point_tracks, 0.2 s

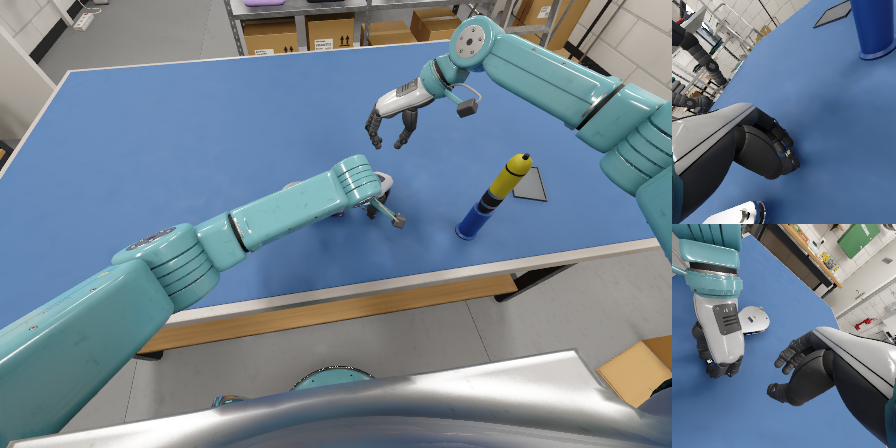R 114 -178 586, 0 53 85, -98 -17 10, 25, tips 15 27 124, 24 67 126, 6 67 125. L 92 -34 635, 0 53 85, -46 75 -47, 17, tips 15 -31 124, 21 -63 125, 4 -63 125. Base. Head -8 58. Camera 1295, 0 -53 -85
0: (398.5, 88.7, 0.484)
1: (397.8, 142.6, 0.584)
2: (377.0, 139.8, 0.589)
3: (0.015, 0.027, 0.124)
4: (0.024, 0.067, 0.126)
5: (0.006, 0.067, 0.125)
10: (381.1, 173.6, 0.533)
11: (370.9, 214.3, 0.626)
12: (377.0, 203.0, 0.644)
13: (0.015, -0.031, 0.124)
14: (0.021, -0.063, 0.125)
15: (0.004, -0.063, 0.125)
base: (0.000, 0.000, 0.000)
head: (-0.141, 1.013)

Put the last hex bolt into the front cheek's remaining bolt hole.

0: (398.5, 88.7, 0.484)
1: (397.9, 142.6, 0.584)
2: (376.9, 139.7, 0.589)
3: (0.015, 0.026, 0.124)
10: (381.1, 173.9, 0.534)
11: (370.9, 214.3, 0.627)
12: (376.8, 203.3, 0.644)
13: (0.015, -0.033, 0.124)
14: (0.021, -0.061, 0.125)
15: (0.004, -0.062, 0.125)
